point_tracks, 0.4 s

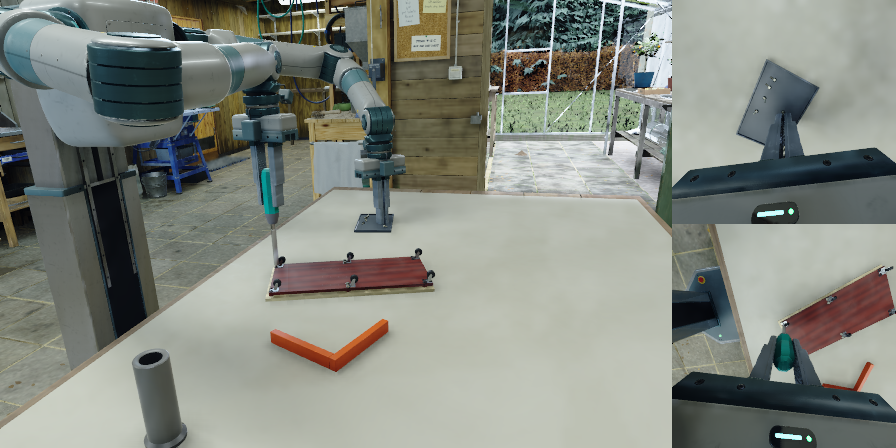R -130 -50 949, 5 95 30, 81 14 -57, 28. L 125 -14 1277, 7 96 26, 90 -17 40, 4. Base. Camera 1156, -5 -95 -30
0: (264.3, 137.7, 0.913)
1: (261.1, 196.8, 0.962)
2: (278.8, 199.4, 0.935)
10: (379.5, 173.7, 1.246)
11: (385.2, 217.1, 1.281)
12: (377.7, 218.6, 1.272)
base: (0.000, 0.000, 0.000)

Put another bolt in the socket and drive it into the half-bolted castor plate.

0: (264.2, 138.5, 0.913)
1: (266.1, 198.2, 0.955)
2: (273.5, 199.3, 0.943)
10: (379.6, 174.1, 1.246)
11: (384.7, 217.6, 1.281)
12: (378.3, 218.8, 1.273)
